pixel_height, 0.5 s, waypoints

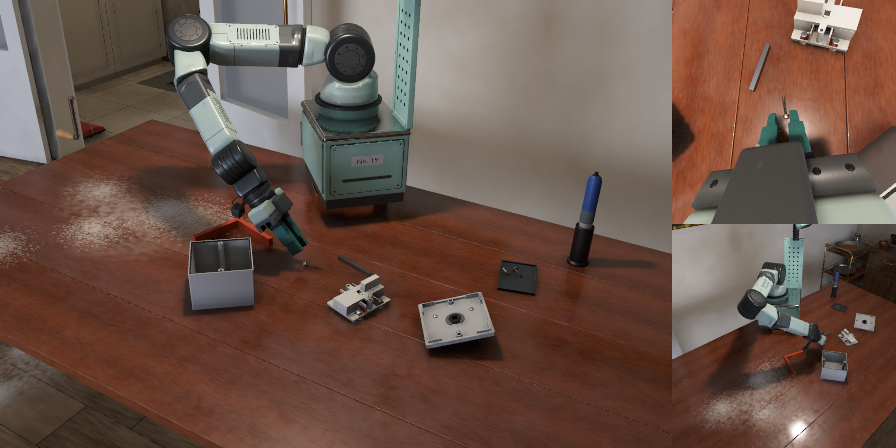R -77 770 1274, 59 78 -21, -34 1 -94, 17. Camera 820, 0 49 87, 100 -1 0

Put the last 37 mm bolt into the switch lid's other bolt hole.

R302257021489500471500
